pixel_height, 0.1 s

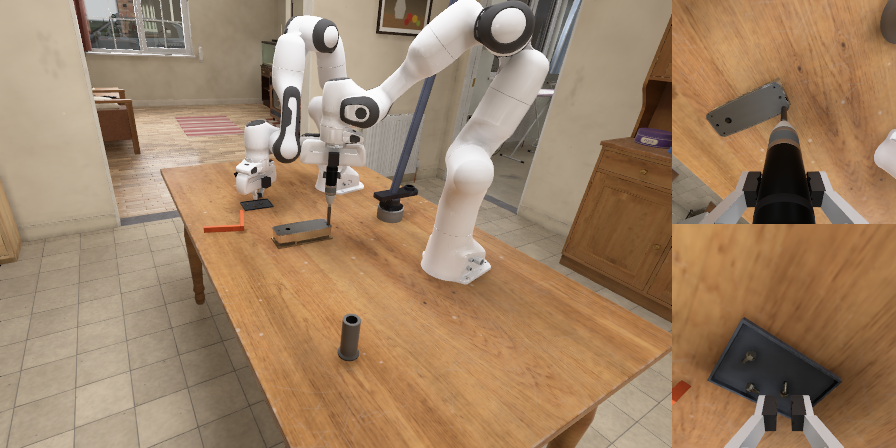R -268 590 1378, 0 100 0, 47 0 88, 11. L 13 400 1137, -1 100 0, 100 1 5, 37. Camera 630, 3 45 89, 100 -6 0

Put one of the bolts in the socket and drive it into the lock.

R257194040 L331173230500500500490
